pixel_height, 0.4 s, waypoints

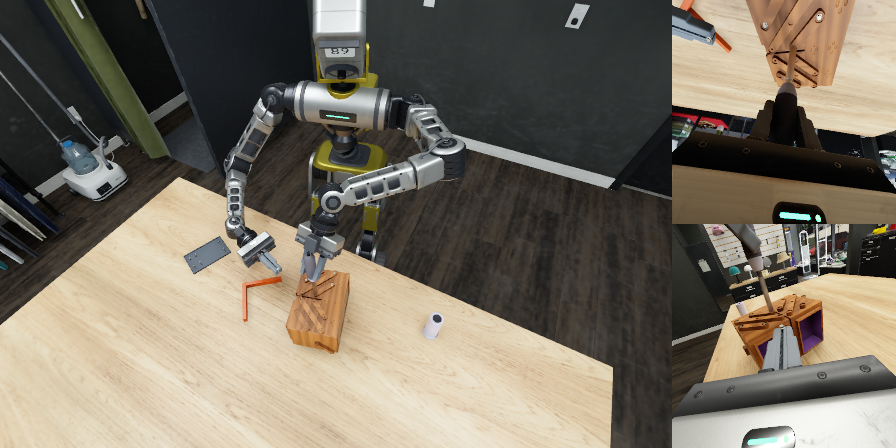R -208 842 504, 71 9 -70, -70 0 -71, 2. L -91 730 426, -29 84 -46, 84 0 -55, 29. Base. Camera 1000, -3 78 62, 100 3 0

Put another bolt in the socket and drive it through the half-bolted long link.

R276266169499500499498 L310273263500500500491 B500500500
